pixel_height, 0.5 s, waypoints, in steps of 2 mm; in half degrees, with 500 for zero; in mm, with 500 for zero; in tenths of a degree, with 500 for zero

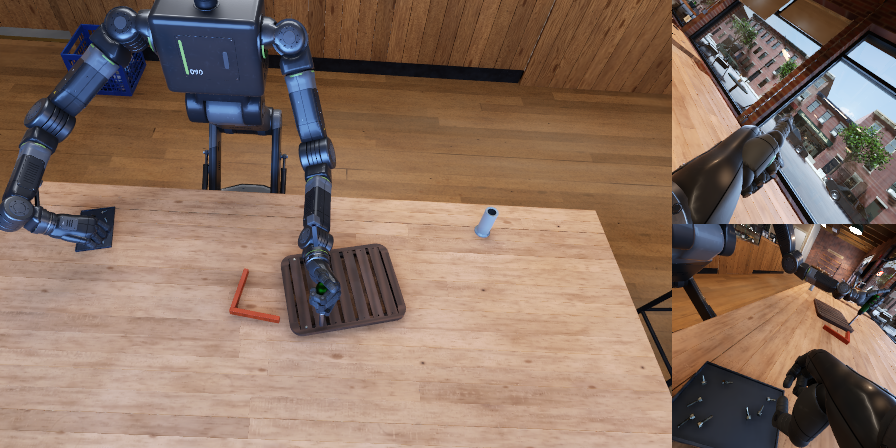R -605 1083 755, 8 97 21, 99 -10 7, 4, tips 17 33 106, 18 61 108, 6 44 74, -10 40 66, -22 39 59. L -14 915 466, -53 -10 -84, -85 17 51, 0, tips 65 -94 79, 21 -38 73, 5 -34 69, -11 -28 64, -28 -40 73. Base. Camera 1881, 4 79 61, 100 -6 0

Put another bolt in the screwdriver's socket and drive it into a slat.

R098236398500500500499t500500500i500499500m500500500r500500500l500500500 L329304485497500531500t499499500i501498495m500497493r500497495l500500498 B500500500
